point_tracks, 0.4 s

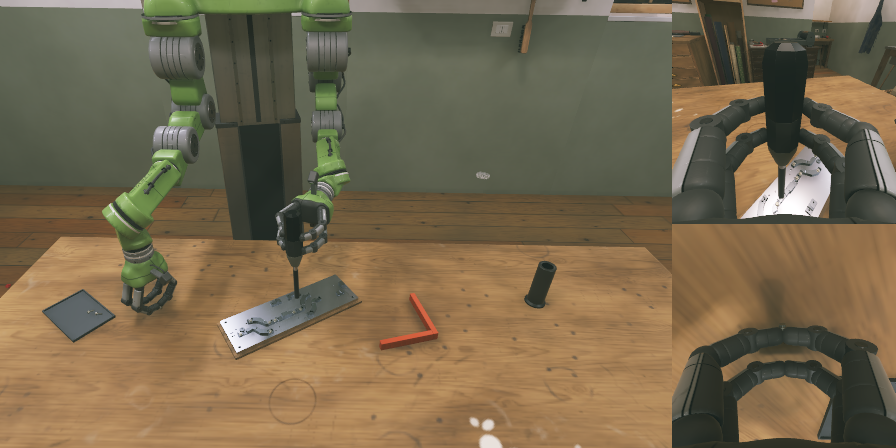R -430 192 989, -4 83 56, -53 46 -72, 0, tips 18 -7 130, 18 6 130, -18 6 130, -18 -6 130. L -86 34 866, -30 62 -73, -95 -18 25, 27, tips 18 21 146, 18 -22 146, -18 -22 146, -18 21 146. Base. Camera 717, 1 -84 -55
0: (141.9, 264.8, 0.922)
1: (156.5, 301.6, 0.996)
2: (149.4, 306.7, 0.982)
3: (0.018, -0.007, 0.130)
4: (0.018, 0.006, 0.130)
5: (-0.018, 0.006, 0.130)
6: (-0.018, -0.006, 0.130)
10: (313.1, 205.5, 0.953)
11: (282.9, 237.4, 0.872)
12: (303.8, 241.7, 0.860)
13: (0.018, 0.021, 0.146)
14: (0.018, -0.022, 0.146)
15: (-0.018, -0.022, 0.146)
16: (-0.018, 0.021, 0.146)
base: (0.000, 0.000, 0.000)

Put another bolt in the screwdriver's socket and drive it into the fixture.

0: (135.6, 260.5, 0.929)
1: (156.7, 300.4, 0.993)
2: (149.6, 305.4, 0.979)
3: (0.018, -0.002, 0.127)
4: (0.018, -0.002, 0.125)
5: (-0.018, -0.003, 0.125)
6: (-0.018, 0.003, 0.125)
10: (291.8, 201.4, 0.940)
11: (257.1, 232.7, 0.863)
12: (270.5, 237.1, 0.854)
13: (0.018, -0.010, 0.130)
14: (0.019, 0.021, 0.122)
15: (-0.018, 0.019, 0.123)
16: (-0.017, -0.022, 0.119)
